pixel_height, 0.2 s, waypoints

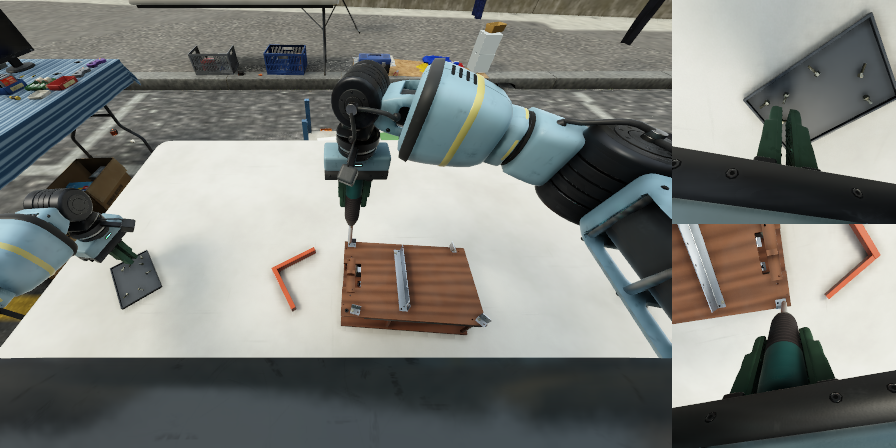R 35 361 349, 0 100 -1, -100 0 0, 32. L -563 570 333, 0 100 0, -13 0 -99, 6. Base. Camera 610, 0 78 62, 100 0 0

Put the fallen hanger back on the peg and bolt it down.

R352199248500500500468 L128257040500500500502 B500500500
